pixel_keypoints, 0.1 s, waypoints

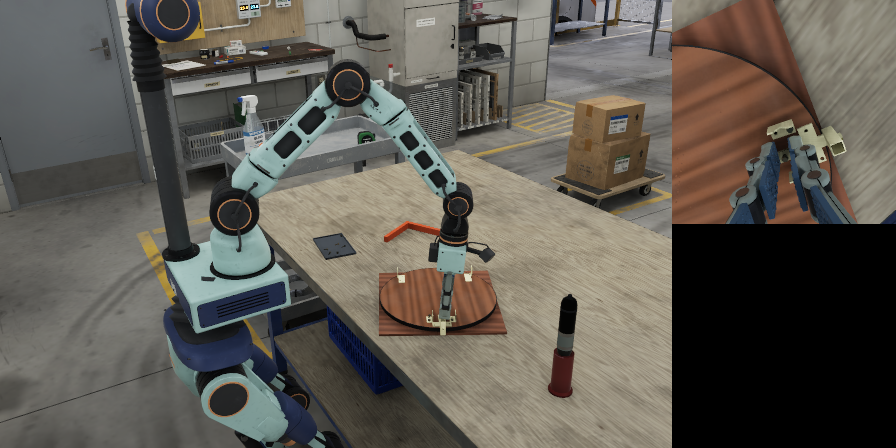R 260 202 1523, -3 90 43, -19 42 -89, 13. Base. Camera 1635, -6 -91 -41

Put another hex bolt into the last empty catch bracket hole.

R611546497608607496607618496
